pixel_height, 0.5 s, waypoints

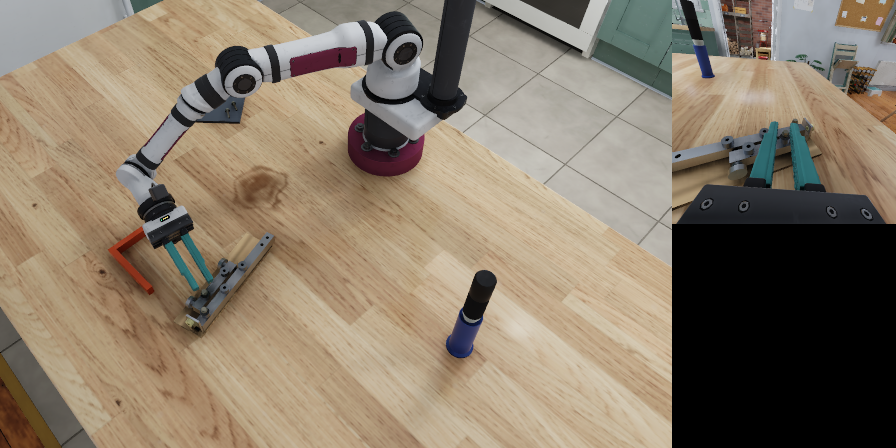R -246 876 530, 55 30 -78, -82 0 -58, 17. Camera 940, 0 80 60, 100 0 0

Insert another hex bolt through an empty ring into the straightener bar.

R194231077532454529500
